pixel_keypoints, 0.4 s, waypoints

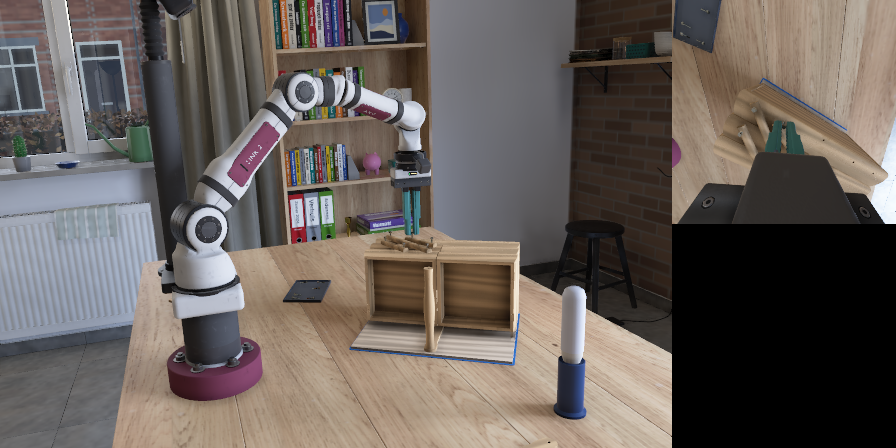R 168 11 1316, 5 97 24, 99 -8 11, 6. Camera 523, -6 -97 -23

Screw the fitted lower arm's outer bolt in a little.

R573427501571508493577504507
